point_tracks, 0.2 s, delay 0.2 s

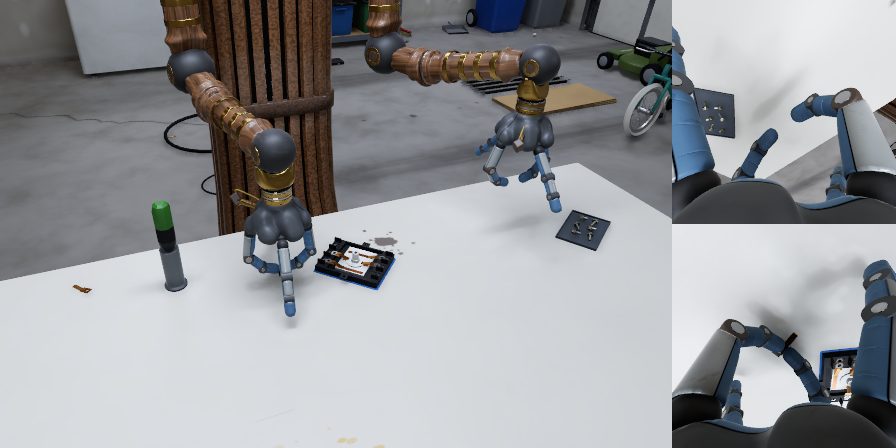R -117 100 1132, -1 83 56, 98 -11 19, 4, tips 0 -13 162, 130 0 170, 0 11 161, -127 0 171. L 420 -97 1261, -1 83 56, -93 19 -30, 33, tips 0 26 163, 145 0 158, 0 -26 163, -145 0 159. Base. Camera 745, 1 -83 -56
0: (277.5, 223.2, 1.065)
1: (274.6, 270.7, 1.129)
2: (285.9, 269.2, 1.134)
3: (0.000, -0.013, 0.162)
4: (0.130, 0.000, 0.170)
5: (0.000, 0.011, 0.161)
6: (-0.127, 0.000, 0.171)
10: (522.3, 135.4, 1.194)
11: (502.6, 183.9, 1.253)
12: (521.1, 180.2, 1.269)
13: (0.000, 0.026, 0.163)
14: (0.145, 0.000, 0.158)
15: (0.000, -0.026, 0.163)
16: (-0.145, 0.000, 0.159)
base: (0.000, 0.000, 0.000)

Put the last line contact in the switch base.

0: (294.7, 206.2, 1.072)
1: (291.7, 252.8, 1.142)
2: (301.0, 254.7, 1.136)
3: (0.000, -0.012, 0.162)
5: (0.000, 0.009, 0.160)
6: (-0.130, 0.000, 0.169)
10: (522.4, 135.3, 1.194)
11: (502.6, 183.8, 1.253)
12: (521.1, 180.1, 1.269)
16: (-0.147, 0.000, 0.157)
